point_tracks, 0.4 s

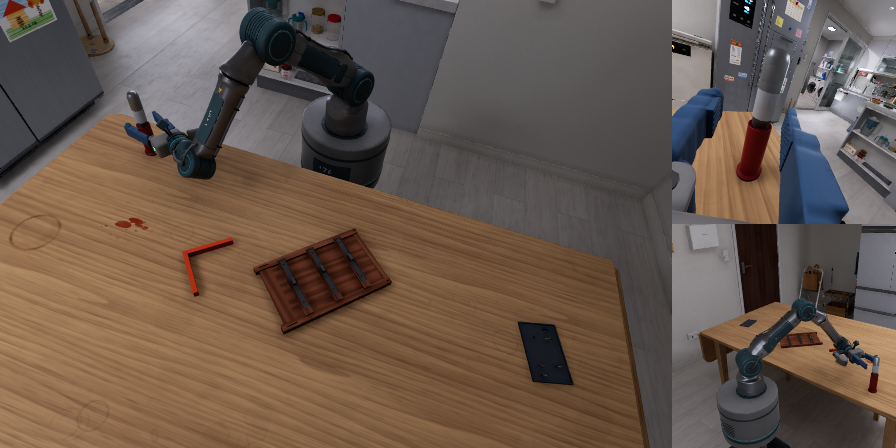R -538 -314 1127, -66 -63 42, 75 -48 46, 70. Base. Camera 887, 9 -61 -79
0: (173.1, 138.9, 1.076)
1: (138.9, 122.8, 1.106)
2: (168.1, 112.2, 1.147)
base: (0.000, 0.000, 0.000)

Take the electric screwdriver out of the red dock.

0: (169.1, 136.0, 1.084)
1: (135.1, 119.7, 1.113)
2: (164.3, 109.4, 1.155)
